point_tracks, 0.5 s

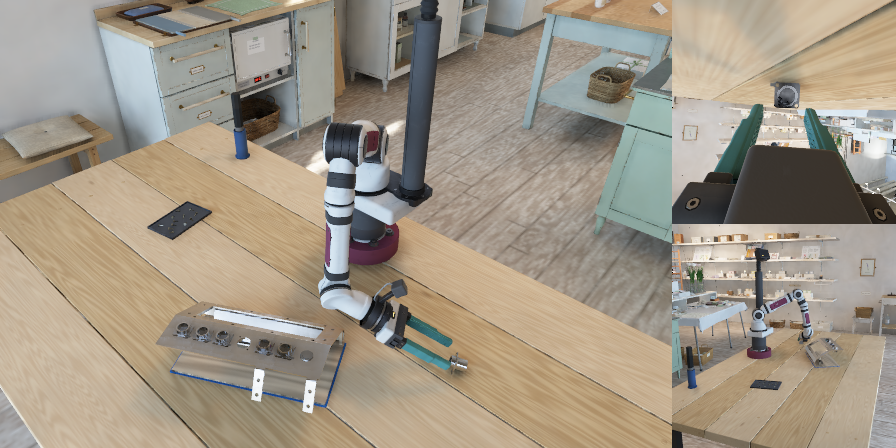R 210 248 1028, 87 49 10, 23 -57 79, 46. Camera 850, 0 -81 -59
0: (390.3, 321.9, 1.015)
1: (442.1, 364.4, 1.002)
2: (444.5, 338.3, 1.054)

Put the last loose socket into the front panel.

0: (391.6, 327.5, 1.026)
1: (443.1, 369.4, 1.012)
2: (445.4, 343.2, 1.064)
